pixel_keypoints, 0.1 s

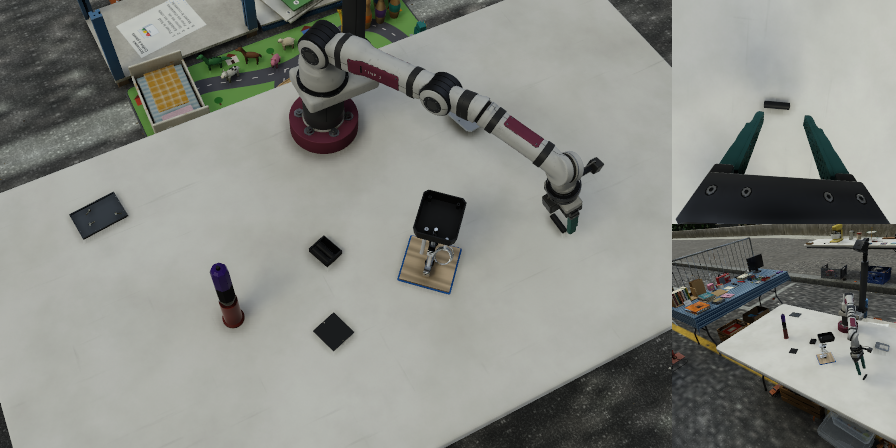R 500 -15 1679, 25 38 89, 45 77 -45, 59. Camera 1519, -1 -50 -87

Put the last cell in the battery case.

R723455505
